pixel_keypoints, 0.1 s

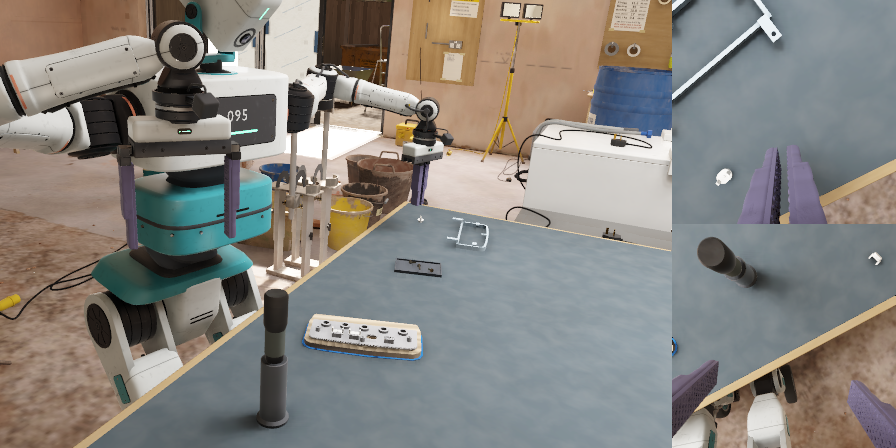R -220 13 847, -6 94 32, -88 10 -46, 128. L 232 -67 1682, -7 94 34, -71 19 -68, 8. Base. Camera 566, 6 -94 -33

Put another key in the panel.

R345390500 L585397524579460520584455526 B500500500
